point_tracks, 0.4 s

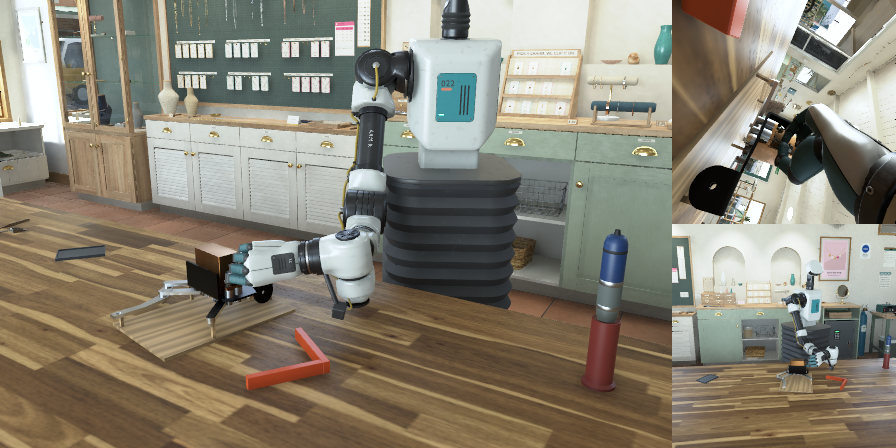R -185 87 1093, -73 4 68, -67 15 -72, 0, tips 19 40 106, 19 54 107, 7 45 63, -10 43 56, -22 42 51. Base. Camera 474, 0 -96 -27
0: (277.8, 271.6, 1.011)
1: (239.0, 269.2, 1.100)
2: (230.3, 271.4, 1.086)
3: (0.019, 0.040, 0.106)
4: (0.019, 0.054, 0.107)
5: (0.007, 0.045, 0.063)
6: (-0.010, 0.043, 0.056)
7: (-0.022, 0.042, 0.051)
base: (0.000, 0.000, 0.000)

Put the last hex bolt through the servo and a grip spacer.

0: (276.8, 272.8, 1.010)
1: (238.3, 270.1, 1.100)
2: (229.7, 272.6, 1.085)
3: (0.020, 0.044, 0.104)
4: (0.020, 0.049, 0.105)
7: (-0.022, 0.042, 0.052)
